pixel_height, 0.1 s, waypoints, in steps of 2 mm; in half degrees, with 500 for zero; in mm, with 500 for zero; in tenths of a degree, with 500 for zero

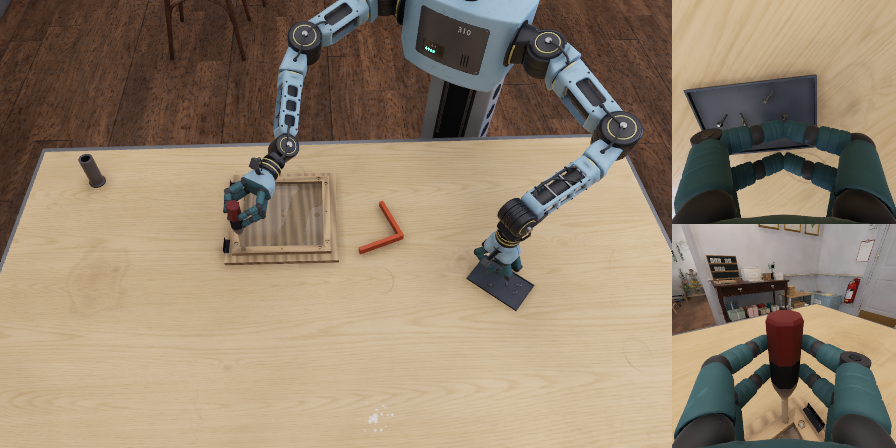R -235 1061 790, -48 17 -86, -87 0 49, 25, tips 19 -20 131, 19 22 130, -19 21 130, -19 -20 130. L 421 1204 731, 0 100 0, -68 0 73, 0, tips 19 5 108, 19 -5 108, -19 -6 108, -19 5 108. Base. Camera 1995, 1 81 59, 100 -1 0

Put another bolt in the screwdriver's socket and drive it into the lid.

R241204481497502487486t499525489i499460476m499462478r501537479 L485258406500514500500t500495496i500507494m500508494r500492494 B500501500
